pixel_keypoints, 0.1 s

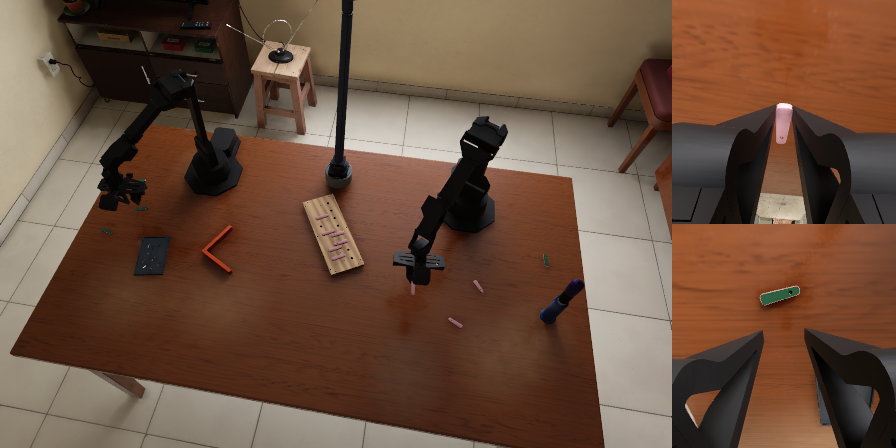R -700 -73 1637, 0 55 83, 99 10 -7, 34. L 242 179 1476, -5 75 65, 99 10 -4, 12. Camera 1395, -1 -55 -83

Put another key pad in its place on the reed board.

R284435500 L581539494577580496570580493
